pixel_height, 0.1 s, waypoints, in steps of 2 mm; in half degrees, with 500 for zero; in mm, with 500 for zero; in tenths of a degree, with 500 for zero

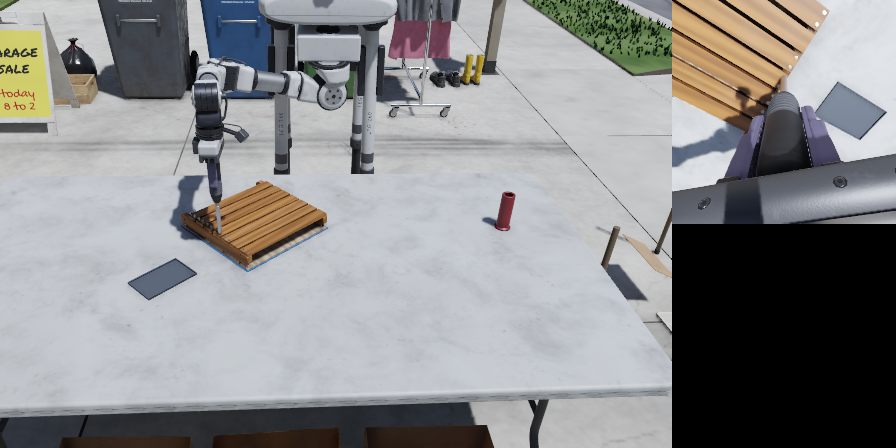R -298 738 1344, 0 100 0, 2 0 -100, 34. Base. Camera 1727, 1 54 84, 100 -2 0

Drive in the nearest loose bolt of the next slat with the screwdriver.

R214179493500500500487 B500500500
